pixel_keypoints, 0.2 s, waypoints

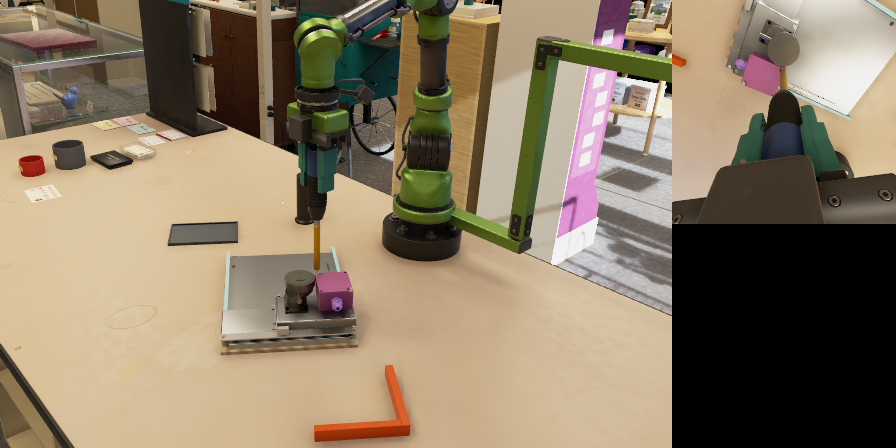R -30 -70 1069, -1 90 44, -68 -33 65, 32. Camera 658, 2 -90 -44

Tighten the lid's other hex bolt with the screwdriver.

R481330501489442504472431498
